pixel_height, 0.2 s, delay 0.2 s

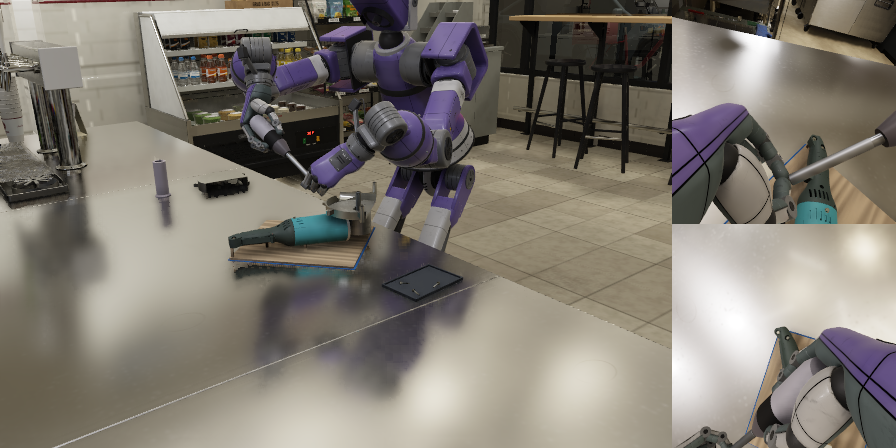R -153 301 1403, 59 55 -59, -65 76 7, 29, tips 14 24 124, 24 67 125, 6 68 125, -10 43 55. L -56 392 1319, -34 68 65, 74 -24 63, 0, tips 17 -39 106, 19 -51 108, 7 -45 63, -10 -43 56. Base. Camera 572, -1 34 94, 100 2 0

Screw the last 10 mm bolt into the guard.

R272137271500500500485t504528491i497484495m500485495 L313183182500500500500t502489494i503512492m500501501r500500500 B500500500
